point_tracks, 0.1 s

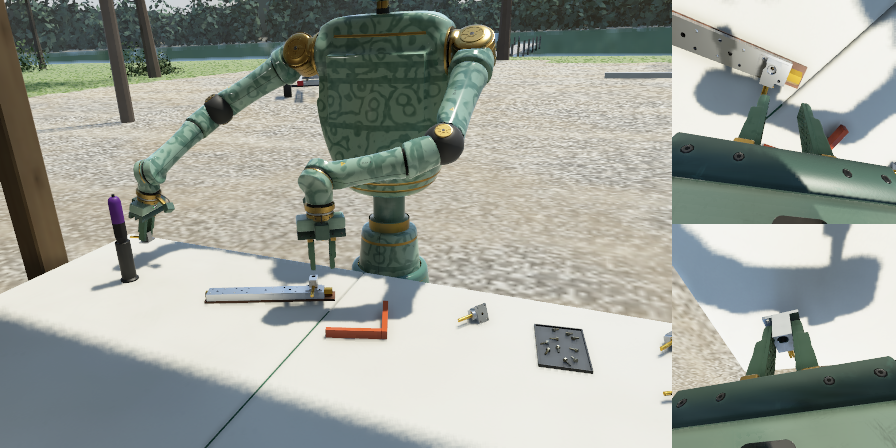R -575 33 1550, -23 86 45, -31 37 -87, 19. L -32 94 1220, 4 94 35, 99 -8 10, 34. Base. Camera 618, -4 -93 -35
0: (147.3, 198.7, 1.496)
1: (148.9, 231.3, 1.567)
2: (140.6, 236.4, 1.533)
10: (319.1, 215.0, 1.178)
11: (332.9, 261.6, 1.223)
12: (310.2, 263.5, 1.218)
base: (0.000, 0.000, 0.000)

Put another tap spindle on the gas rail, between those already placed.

0: (152.6, 195.2, 1.486)
1: (151.9, 230.3, 1.545)
2: (148.7, 233.0, 1.527)
10: (335.1, 212.6, 1.148)
11: (347.6, 259.7, 1.196)
12: (326.7, 262.9, 1.185)
